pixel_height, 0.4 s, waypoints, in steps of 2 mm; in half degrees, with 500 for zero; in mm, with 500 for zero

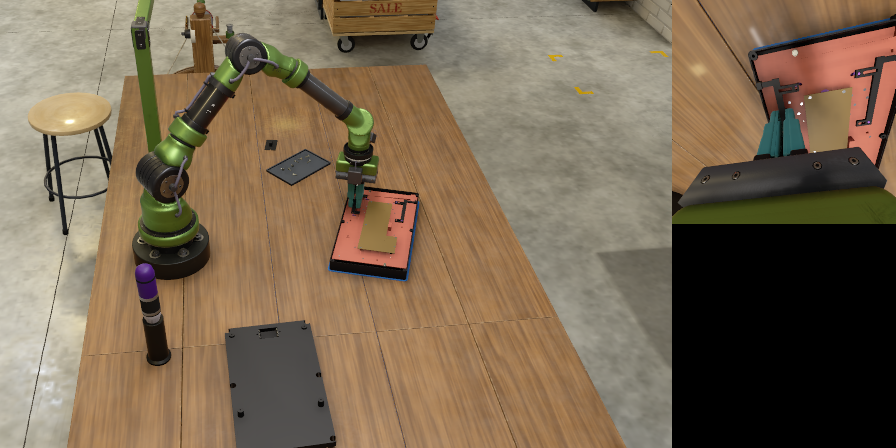R 79 1100 1526, -1 100 0, 98 1 -17, 7. Camera 1902, 2 61 79, 100 -3 0

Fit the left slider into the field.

R354202398500500500497
